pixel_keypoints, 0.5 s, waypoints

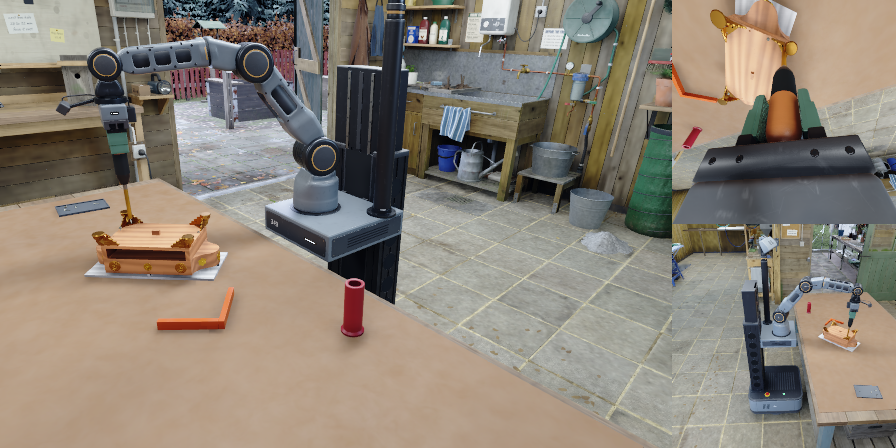R -527 -188 1084, -3 92 40, -49 -36 79, 34. Base. Camera 549, 3 -92 -39

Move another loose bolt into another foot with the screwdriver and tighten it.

R276312503285390508283384498 B500500500
